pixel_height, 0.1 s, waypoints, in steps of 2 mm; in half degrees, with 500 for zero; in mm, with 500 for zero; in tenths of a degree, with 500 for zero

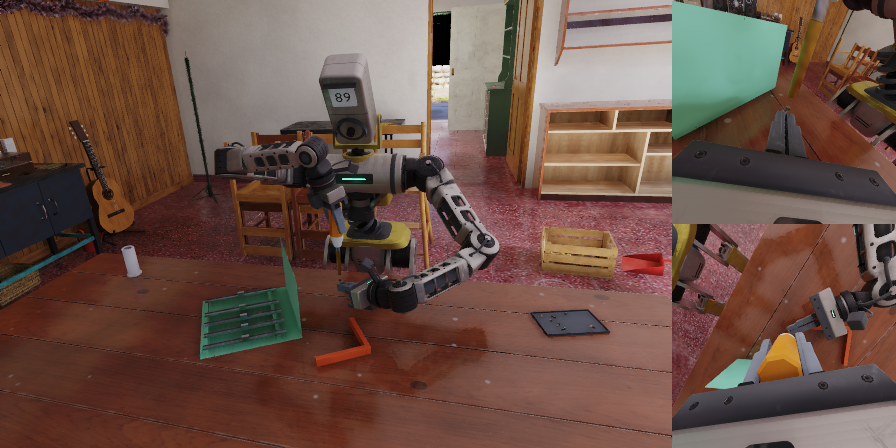R -21 408 1015, 23 97 13, 51 -1 -86, 33. L -18 579 1001, -67 24 71, 73 0 68, 1. Base. Camera 1417, -2 37 93, 100 6 0

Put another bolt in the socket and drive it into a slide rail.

R337226502500501499490 L342286419499500499499 B500500500
